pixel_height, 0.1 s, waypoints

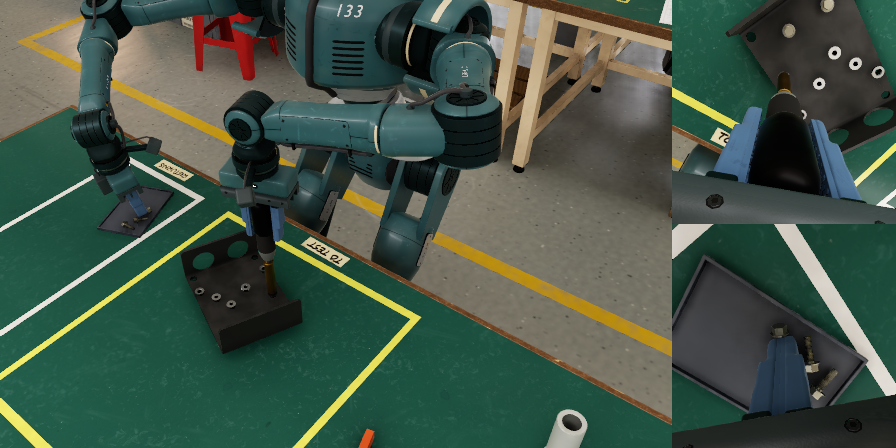R -410 845 1031, 17 98 10, 49 0 -87, 0. L -125 700 796, 1 100 0, -95 1 32, 36. Base. Camera 867, -1 65 76, 100 1 0

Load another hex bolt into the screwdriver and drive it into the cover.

R140210016500500499500 L264230163503500500464 B500500500
